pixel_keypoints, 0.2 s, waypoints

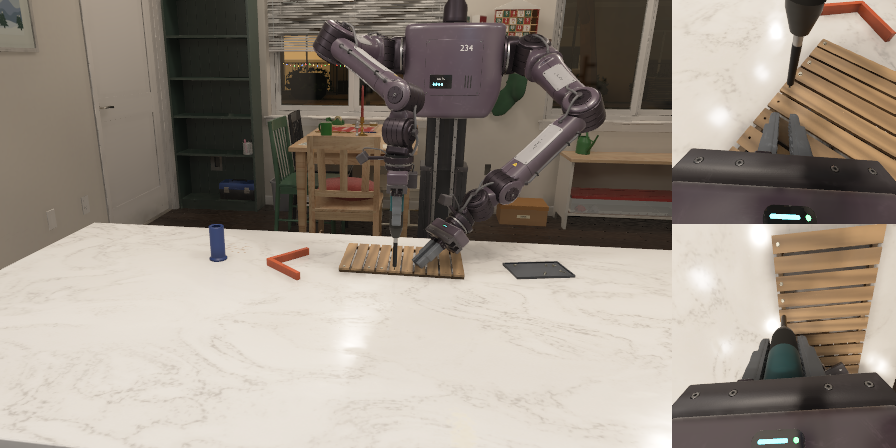R 147 -14 1270, 0 95 30, 16 -29 94, 33. L 211 94 1323, -73 68 -7, -35 -28 89, 12. Base. Camera 1273, 0 -95 -30

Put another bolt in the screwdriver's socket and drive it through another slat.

R561418500559492513560489488 L616508501579553504586561499 B500500500
